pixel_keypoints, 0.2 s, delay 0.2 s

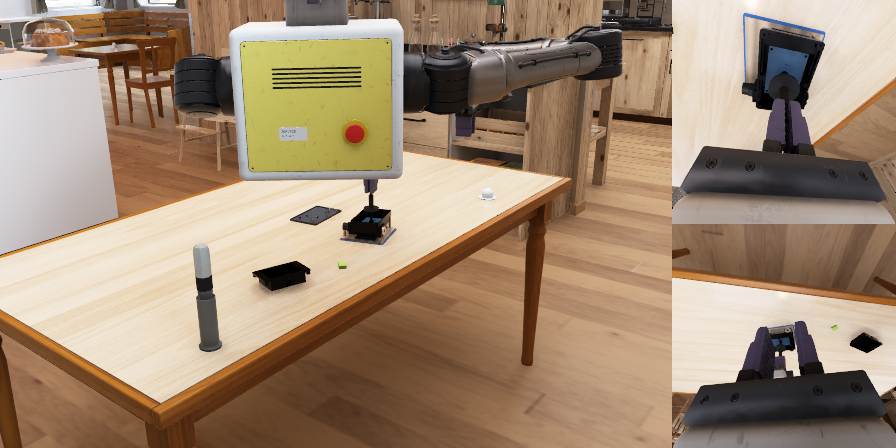R 325 -236 1768, 3 94 35, -38 33 -86, 27. L 99 -103 1995, 2 94 34, 93 11 -36, 4. Base. Camera 733, -3 -94 -34

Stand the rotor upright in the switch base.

R629287500 L533389501537450502531450501 B500500500
